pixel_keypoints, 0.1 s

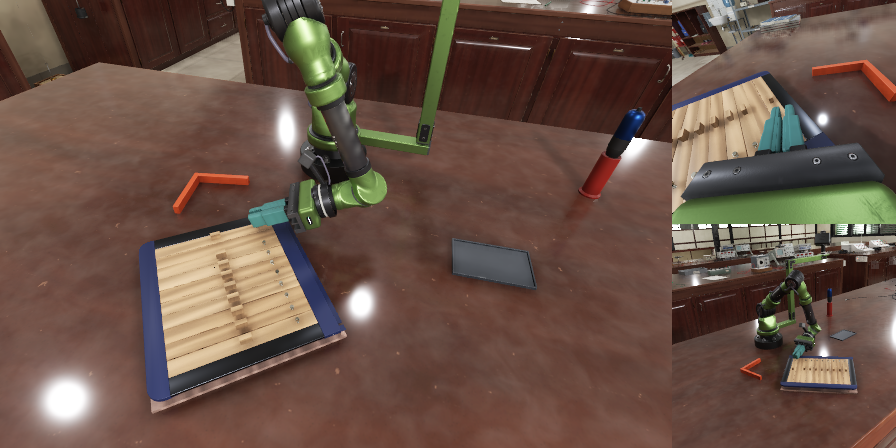R -152 -13 697, -96 23 15, -4 -66 75, 6. Camera 508, 2 -75 -66

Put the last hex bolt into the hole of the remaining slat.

R479467503421493506422484500
